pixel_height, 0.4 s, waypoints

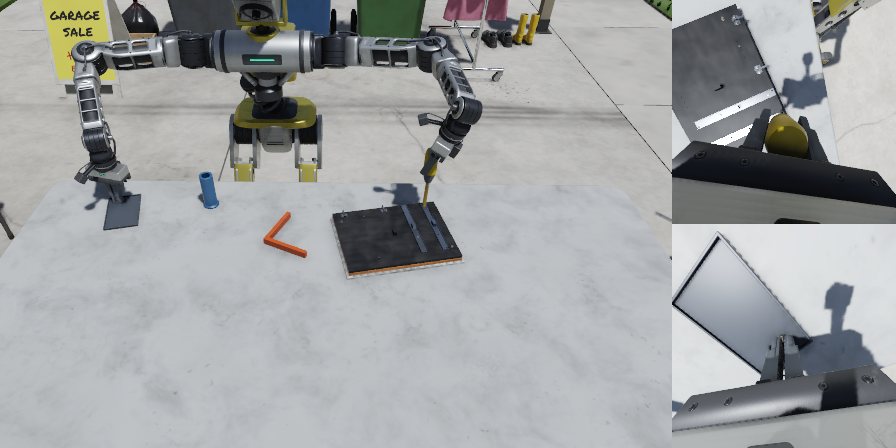R -661 963 1203, 0 100 1, -96 0 26, 4. L 259 815 1165, -34 93 16, 43 0 90, 37. Base. Camera 978, 0 66 75, 100 0 0

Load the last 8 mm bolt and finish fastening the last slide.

R117199013500501500503 L426167159500500500490 B500500500
